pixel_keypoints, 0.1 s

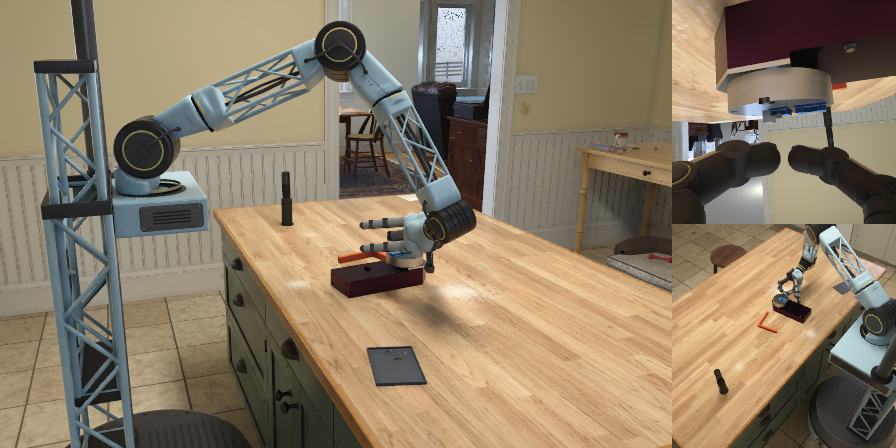R 191 45 1670, -25 19 95, -97 -7 -24, 5, tips 0 -15 158, 30 122 160, 0 14 160, -30 124 157. Camera 1362, 0 -96 -26

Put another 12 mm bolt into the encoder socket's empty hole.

R589505497575523496564522494t500500500i500504496m500500500
